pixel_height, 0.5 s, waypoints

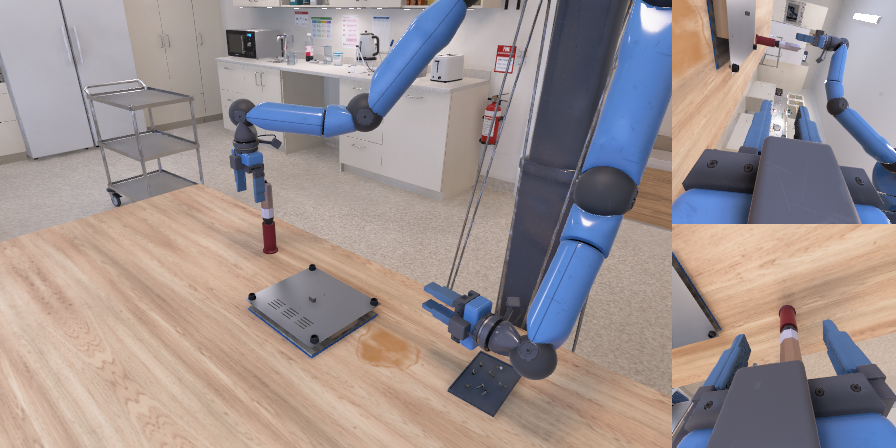R -245 484 1198, 0 100 0, -63 0 78, 94. L 196 542 768, -63 0 78, 0 -100 0, 32. Base. Camera 694, 0 44 90, 100 0 0

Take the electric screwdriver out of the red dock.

R251191208501500500500 L431296152500500500500 B500500500
